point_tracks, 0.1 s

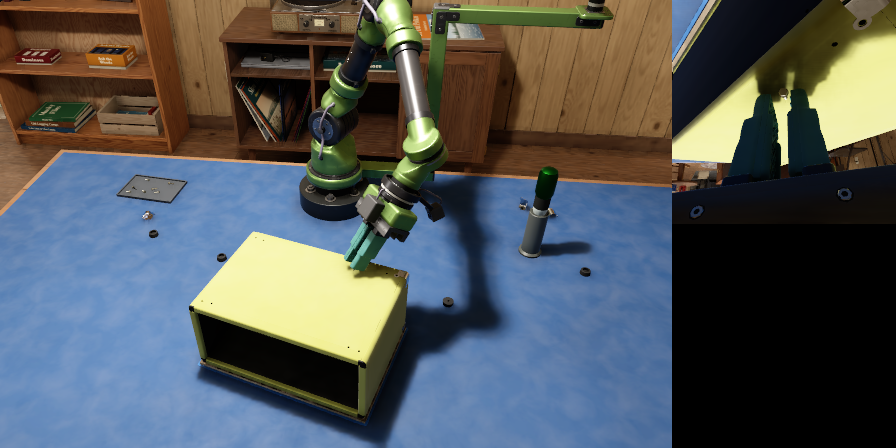R 36 60 980, -49 82 31, 46 54 -71, 12. Camera 814, -1 -79 -61
0: (392.4, 200.0, 0.943)
1: (351.3, 252.8, 0.991)
2: (360.5, 263.9, 0.968)

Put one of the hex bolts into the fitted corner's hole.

0: (403.0, 204.0, 0.959)
1: (352.9, 252.3, 0.992)
2: (362.0, 263.4, 0.969)
